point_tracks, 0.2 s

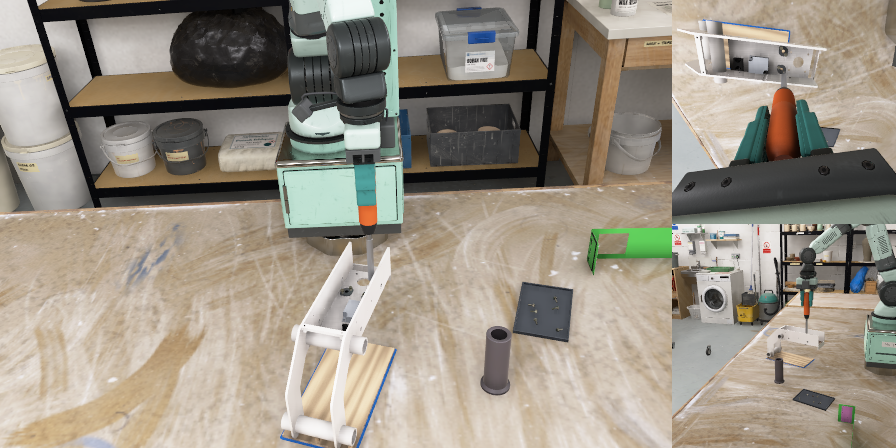R 47 -50 987, 8 84 54, 5 -54 84, 30. Camera 1579, -8 -84 -54
0: (361.2, 117.5, 0.922)
1: (365.3, 198.4, 0.966)
2: (365.7, 182.2, 1.008)

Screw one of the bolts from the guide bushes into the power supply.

0: (361.1, 114.9, 0.920)
1: (365.2, 191.1, 0.976)
2: (365.4, 184.6, 0.993)
